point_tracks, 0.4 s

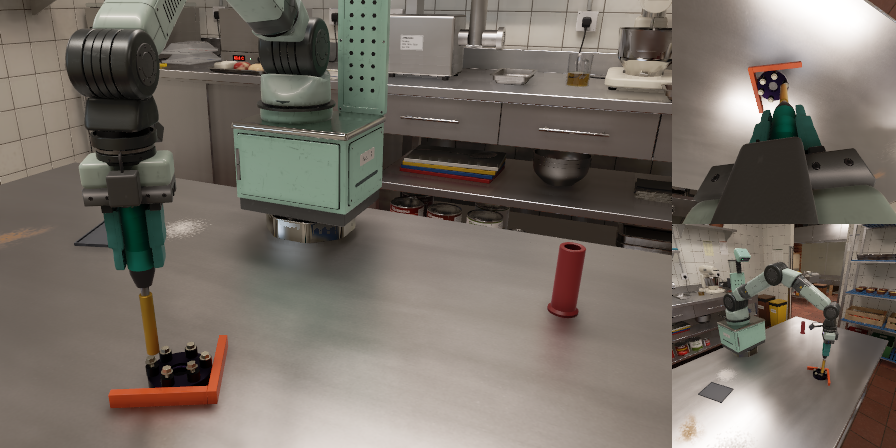R -235 38 710, 0 93 37, -99 6 -14, 33. Camera 480, 0 -93 -36
0: (126.2, 157.5, 0.665)
1: (161.9, 253.0, 0.714)
2: (116.2, 255.8, 0.706)

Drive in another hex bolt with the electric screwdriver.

0: (124.8, 159.1, 0.667)
1: (146.4, 255.2, 0.713)
2: (129.2, 256.3, 0.710)
